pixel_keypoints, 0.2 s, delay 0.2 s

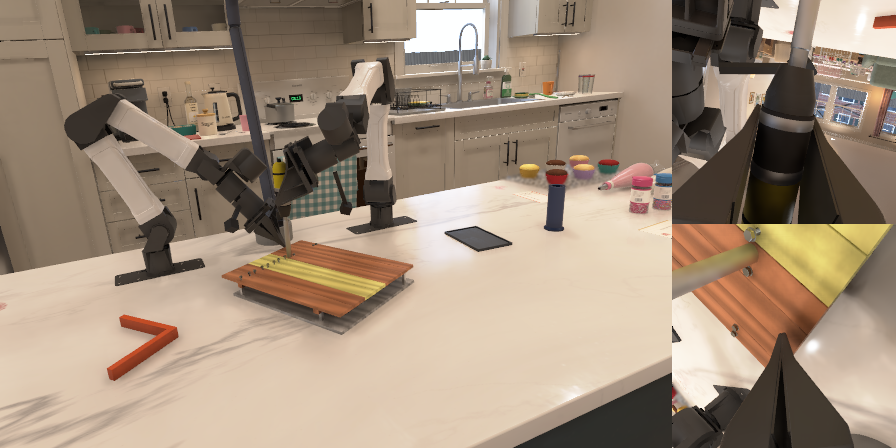R -125 44 1077, 70 68 20, -71 67 22, 0. L -116 -51 989, -89 44 8, 7 30 -95, 32. Camera 412, -7 -95 -30

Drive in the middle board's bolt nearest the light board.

R407474500 L495425500444466505445459495
